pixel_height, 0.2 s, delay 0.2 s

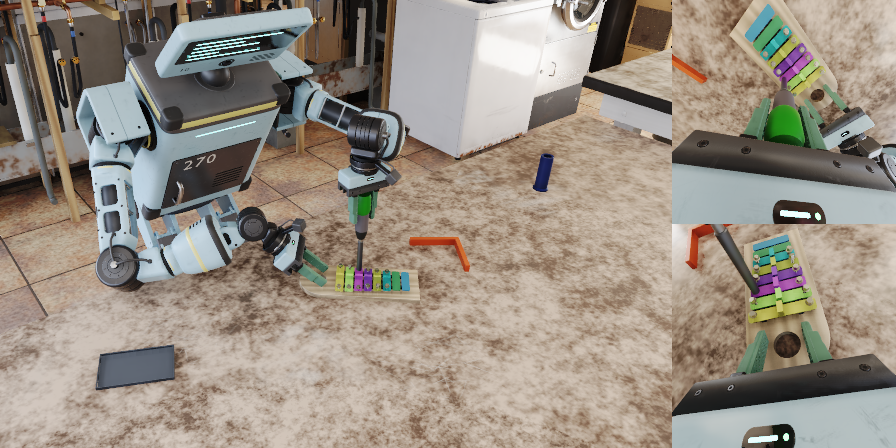R -11 888 1210, 77 63 -4, -5 0 -100, 48. L 80 740 1241, 0 100 0, -85 0 -52, 38. Base. Camera 915, 1 53 85, 100 -3 0

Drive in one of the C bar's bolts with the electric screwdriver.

R321275022500500501500 L361214175500500500490 B500500500
